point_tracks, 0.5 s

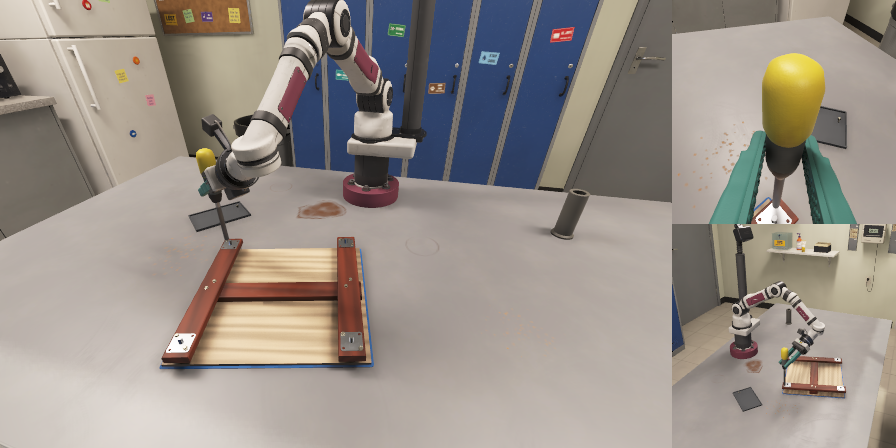R -255 -74 644, -58 11 81, 73 -38 57, 29. Camera 434, -2 -85 -52
0: (229.7, 173.3, 0.548)
1: (200.2, 190.9, 0.630)
2: (223.0, 183.4, 0.659)

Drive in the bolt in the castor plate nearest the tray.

0: (229.9, 174.0, 0.549)
1: (207.0, 189.0, 0.639)
2: (216.2, 186.1, 0.651)
